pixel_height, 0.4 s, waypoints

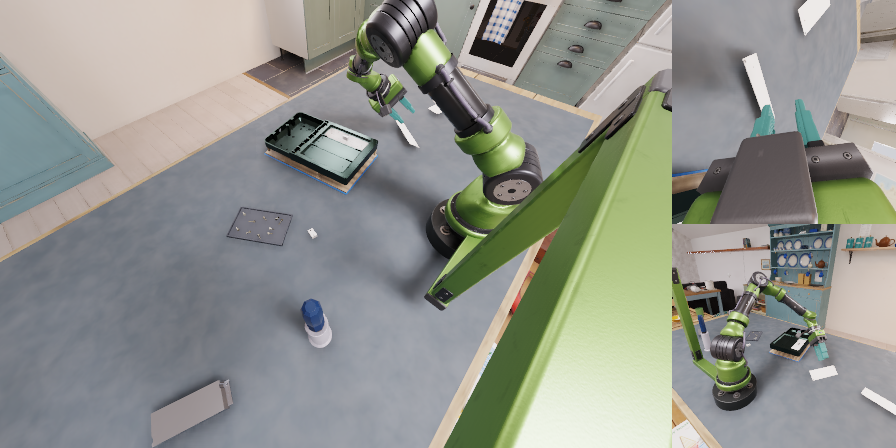R 219 445 708, 73 67 17, 65 -74 15, 32. Camera 533, 0 84 55, 100 0 0

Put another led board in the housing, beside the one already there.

R401126041500500500500
